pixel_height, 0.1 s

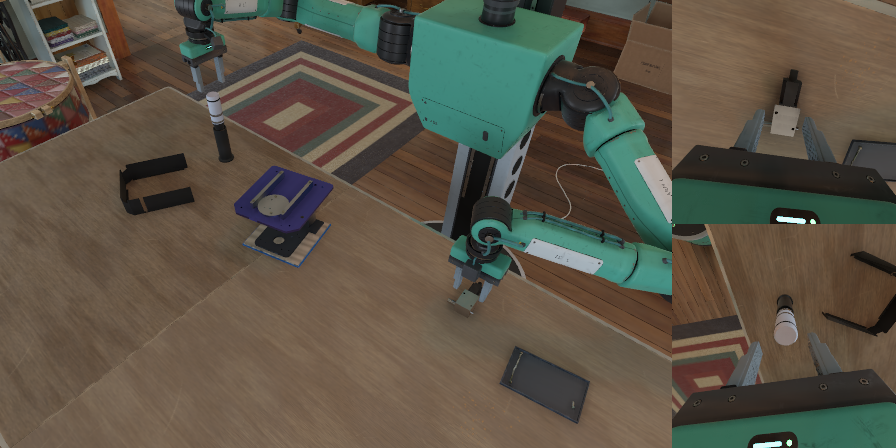R -354 626 1191, -2 100 2, -66 0 -75, 58. L 278 829 630, 0 100 0, 79 0 -61, 50. Base. Camera 883, -1 70 71, 100 2 0

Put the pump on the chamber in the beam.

L469289050500501500500 B500500500
